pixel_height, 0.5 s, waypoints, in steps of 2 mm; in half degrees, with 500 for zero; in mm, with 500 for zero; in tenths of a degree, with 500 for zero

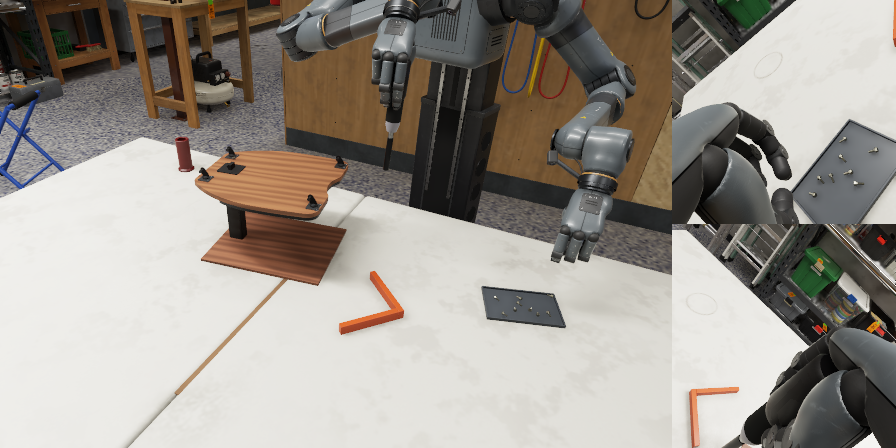R 114 269 856, -2 100 -5, -32 -5 -95, 19, tips 16 27 123, 25 64 125, 6 60 124, -14 43 56. L 445 531 728, -2 100 2, 46 -1 89, 0, tips 17 -35 107, 25 -58 109, 6 -44 75, -13 -40 67. Base. Camera 1406, 1 54 84, 100 -2 0

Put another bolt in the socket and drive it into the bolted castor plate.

R394097569500500500486t506537485i498478491m500486494r500500500 L512284406514515512500t500500500i500501500m500500500r500500500 B500500500
